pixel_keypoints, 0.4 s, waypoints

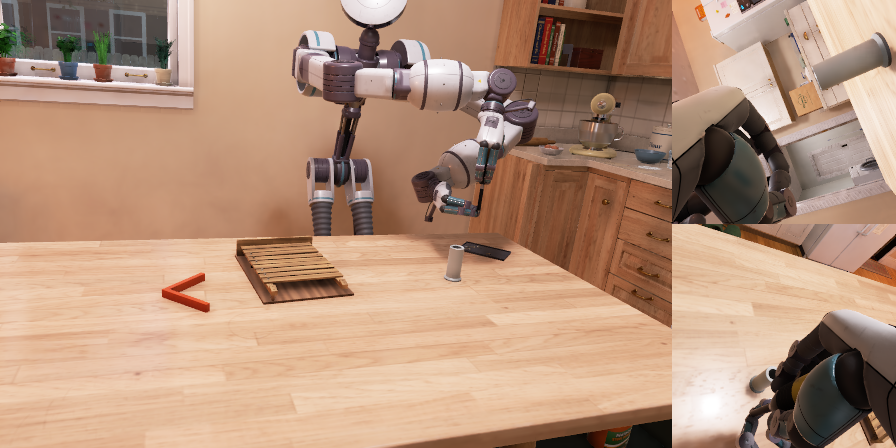R 417 -139 1481, -8 90 42, -38 37 -85, 19, tips 22 39 153, 33 78 155, 9 80 154. L 409 -32 1508, 82 29 -49, 52 -3 85, 0, tips 24 -49 133, 28 -65 135, 9 -56 78. Base. Camera 539, 8 -95 -29

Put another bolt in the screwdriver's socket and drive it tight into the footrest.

R656366501647426496646429505t500523492i498492498m500486494 L603465500642482500640482500t501495497i500502500m500501501
